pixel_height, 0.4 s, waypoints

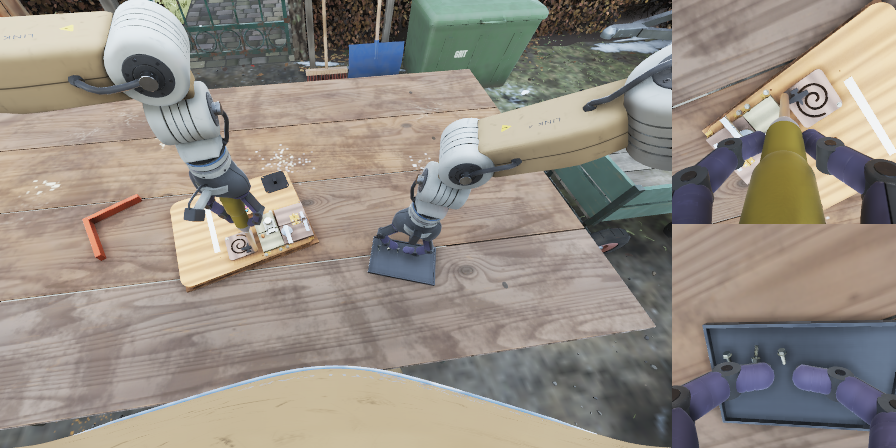R 146 581 305, -11 99 3, 95 12 -29, 12, tips 0 -15 130, 0 14 130. L -183 451 303, 1 100 2, -98 0 18, 22, tips 0 19 145, 0 -19 146. Base. Head 0 57. Camera 599, 0 84 54, 100 0 0

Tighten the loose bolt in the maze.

R398249017500500500500i500500500 L241222136500500500485t500470485i500544473 B500500500
